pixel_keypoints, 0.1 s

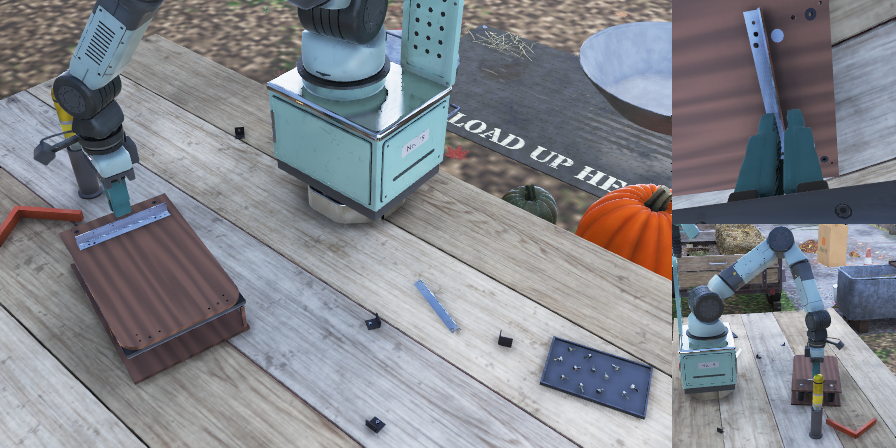R -361 -32 1185, 1 76 66, -57 -54 62, 8. Camera 871, -1 -75 -66

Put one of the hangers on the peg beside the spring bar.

R275341500295439499285425501
